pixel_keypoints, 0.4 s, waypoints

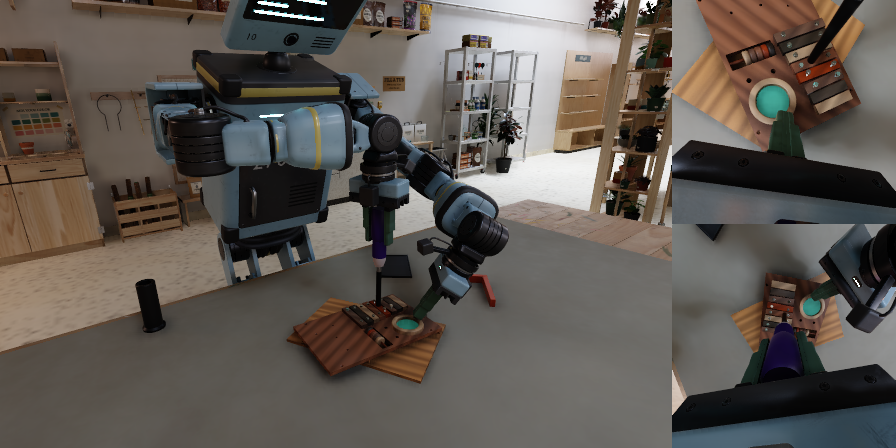R 88 26 770, 5 94 33, 79 17 -59, 34. L 176 185 790, -50 80 32, 12 -31 94, 0. Base. Camera 472, -3 -95 -31

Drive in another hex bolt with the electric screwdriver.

R541432499534515494550520504 L616570505582629510583639503 B500500500
